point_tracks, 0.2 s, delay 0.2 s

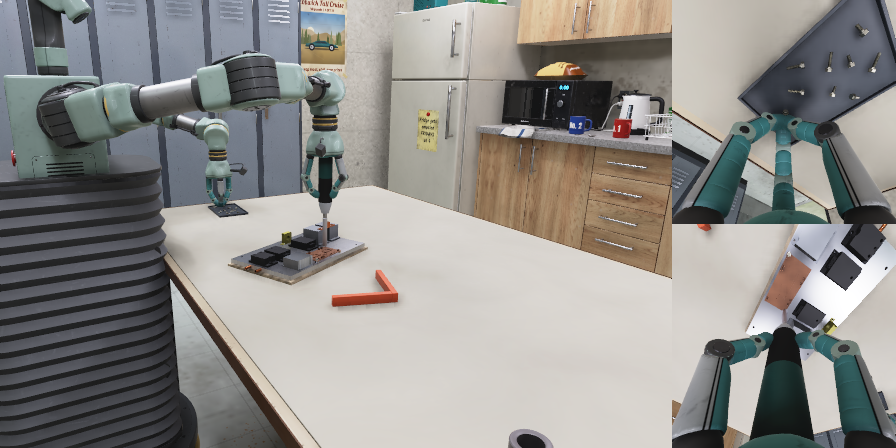R -26 -78 1226, 0 96 29, -82 -17 55, 27, tips 0 -22 146, 19 12 146, -17 10 146. L -397 -73 1732, -1 96 27, 32 26 -91, 0, tips 0 4 145, 4 -1 145, -5 -4 146. Base. Camera 421, 1 -96 -27
0: (324.1, 141.2, 1.191)
1: (332.2, 192.0, 1.213)
2: (316.8, 189.5, 1.239)
3: (0.000, -0.022, 0.146)
4: (0.019, 0.012, 0.146)
5: (-0.017, 0.010, 0.146)
10: (217.5, 167.3, 1.700)
11: (219.9, 202.5, 1.723)
12: (219.2, 201.2, 1.742)
13: (0.000, 0.004, 0.145)
14: (0.004, -0.001, 0.145)
15: (-0.005, -0.004, 0.146)
base: (0.000, 0.000, 0.000)

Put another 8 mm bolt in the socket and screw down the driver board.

0: (324.0, 141.3, 1.191)
1: (329.7, 191.7, 1.217)
2: (319.2, 190.0, 1.235)
3: (0.000, 0.007, 0.129)
4: (-0.017, -0.011, 0.115)
5: (0.017, -0.009, 0.120)
10: (217.3, 161.8, 1.695)
11: (220.3, 198.7, 1.697)
12: (218.3, 194.6, 1.758)
13: (0.000, -0.024, 0.123)
14: (-0.030, 0.017, 0.110)
15: (0.030, 0.017, 0.110)
